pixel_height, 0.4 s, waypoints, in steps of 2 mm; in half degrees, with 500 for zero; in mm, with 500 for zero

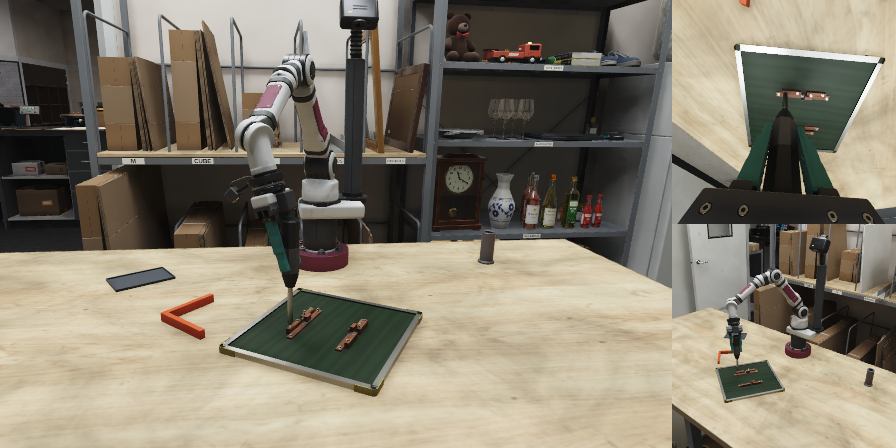R -84 294 821, 27 96 -12, 42 -1 91, 33. Camera 1212, 0 25 97, 100 -2 0

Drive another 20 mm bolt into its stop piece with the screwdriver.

R289263457500500500469
